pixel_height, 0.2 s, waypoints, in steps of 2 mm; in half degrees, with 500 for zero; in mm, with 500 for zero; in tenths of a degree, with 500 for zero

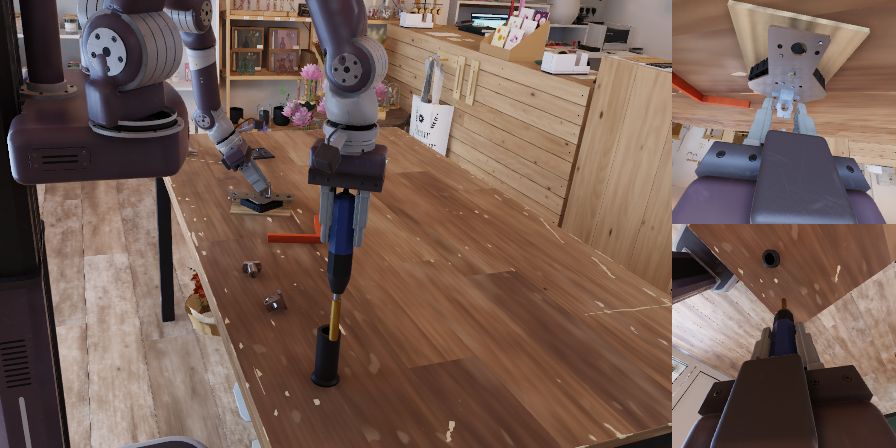R 34 354 774, 0 100 0, 99 0 -15, 33. L -159 596 1589, 61 79 3, -2 -2 100, 33. Base. Camera 1426, 3 40 91, 100 -7 0

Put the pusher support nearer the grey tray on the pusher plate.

R341231537500500500490 L257172428500500500500 B500500500
